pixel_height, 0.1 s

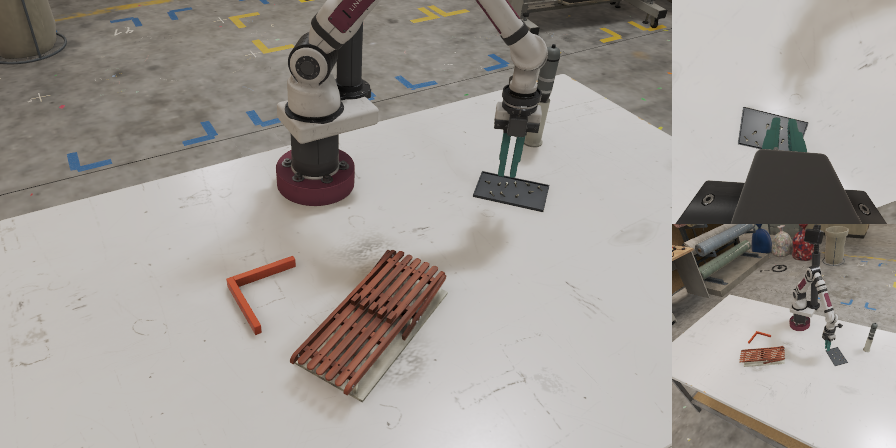R 342 729 1068, 1 100 -2, -98 1 21, 11. Camera 827, 0 63 78, 100 0 0

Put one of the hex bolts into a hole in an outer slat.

R514165094502509500500
